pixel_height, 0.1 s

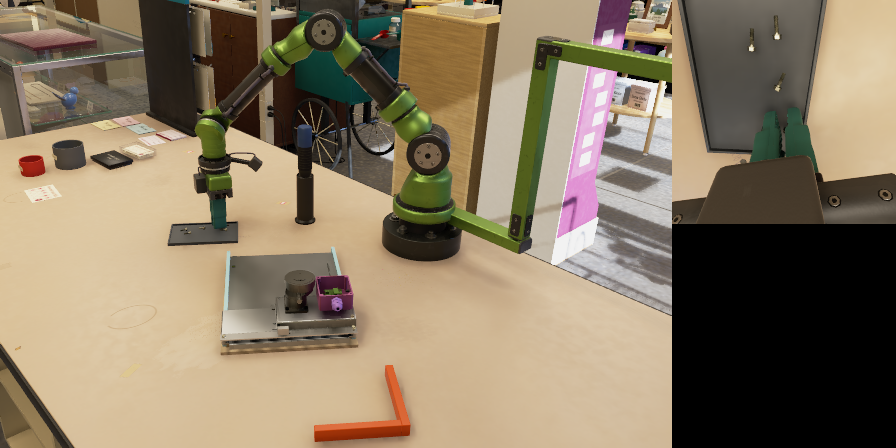R -249 639 1325, 0 100 0, -38 0 93, 9. Camera 658, 1 44 90, 100 -2 0

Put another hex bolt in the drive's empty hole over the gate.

R218220019500500500491
